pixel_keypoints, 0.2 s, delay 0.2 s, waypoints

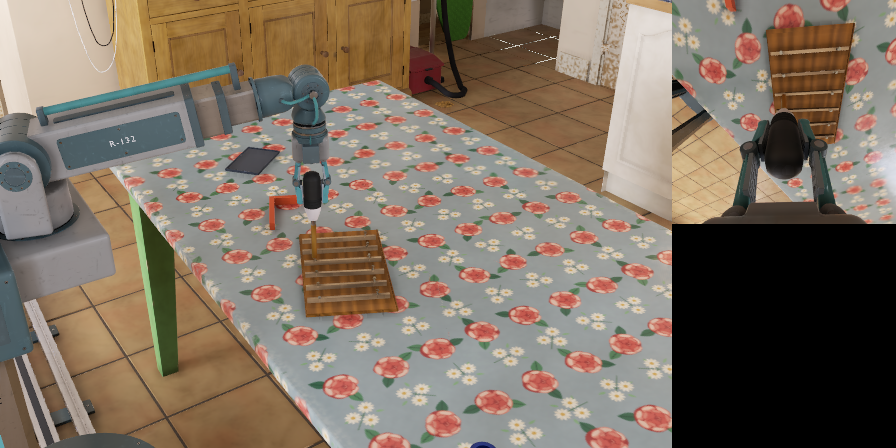R -48 -59 1591, 2 87 50, 100 -5 4, 36. Base. Camera 914, -2 -87 -50

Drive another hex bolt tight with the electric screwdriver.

R473374500466454503485456497 B500499500
